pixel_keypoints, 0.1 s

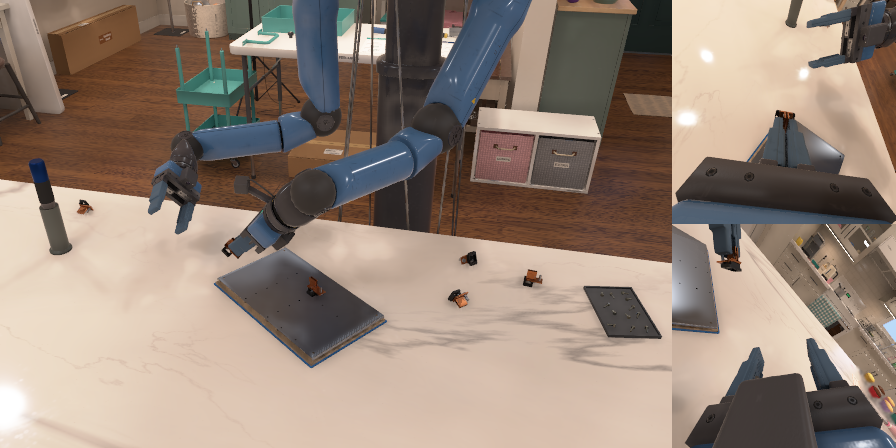R -343 -14 1228, 0 73 -68, -58 -56 -59, 62. L -181 40 1127, -64 41 65, 38 -56 74, 7. Camera 747, 0 -85 -52

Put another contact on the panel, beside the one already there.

R334416512335495524301468529 L445485493425538496418546500
